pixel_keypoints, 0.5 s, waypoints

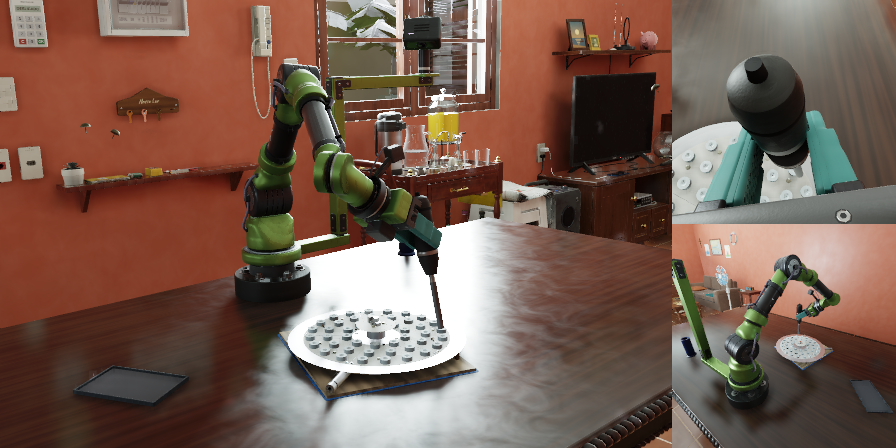R 146 24 1146, 68 46 57, 67 -8 -74, 36. Camera 1228, -3 -98 -21

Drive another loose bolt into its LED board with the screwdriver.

R503487552547538533565524543
